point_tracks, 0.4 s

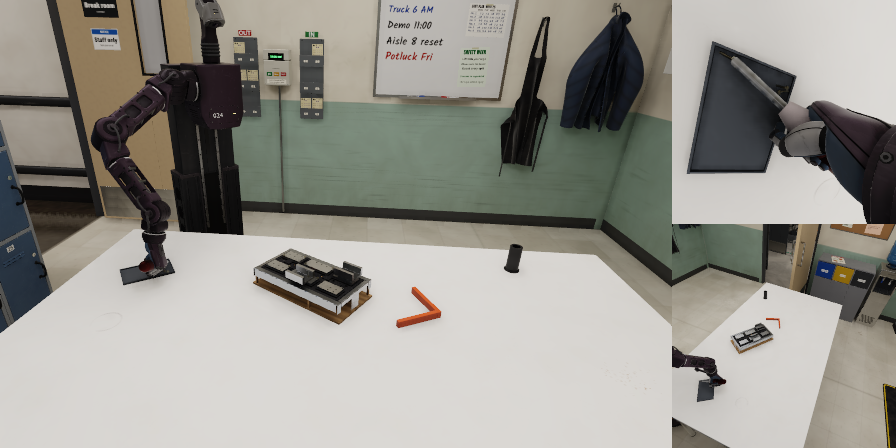R -582 153 1220, -71 70 6, 69 69 20, 0, tips 30 53 87, 16 29 60, 5 28 60, -7 25 56, -18 24 54. Base. Camera 671, 2 -91 -41
0: (169.0, 246.3, 1.213)
1: (138.8, 271.8, 1.218)
2: (144.0, 276.2, 1.222)
3: (0.030, 0.053, 0.087)
4: (0.016, 0.029, 0.060)
5: (0.005, 0.028, 0.060)
6: (-0.007, 0.025, 0.056)
7: (-0.018, 0.024, 0.054)
base: (0.000, 0.000, 0.000)

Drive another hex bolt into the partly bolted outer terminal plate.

0: (171.9, 245.8, 1.218)
1: (141.6, 272.5, 1.216)
2: (147.0, 276.7, 1.222)
3: (0.029, 0.055, 0.085)
4: (0.017, 0.039, 0.047)
5: (0.005, 0.038, 0.050)
6: (-0.009, 0.035, 0.045)
7: (-0.018, 0.035, 0.038)
